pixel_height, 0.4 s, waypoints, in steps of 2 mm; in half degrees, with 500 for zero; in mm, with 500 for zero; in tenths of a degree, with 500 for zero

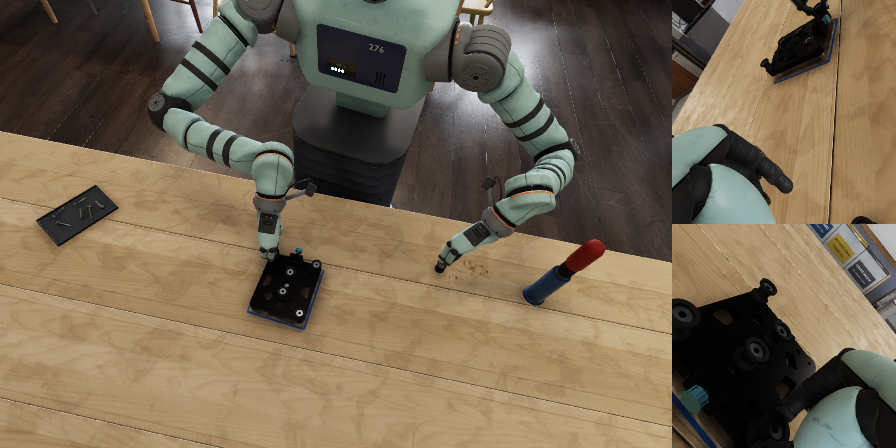R -83 749 402, 0 100 1, -16 1 -99, 5, tips 13 26 104, 13 49 105, 5 38 52. L 296 703 383, 0 100 1, 86 0 51, 21, tips 13 -16 104, 13 -63 106, 5 -37 62. Base. Camera 1554, 6 84 54, 100 -7 0

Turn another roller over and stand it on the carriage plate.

R272253402500500500499t500499500i500500499m500500500 L451257425t500500500i500499499m500500500 B500500500
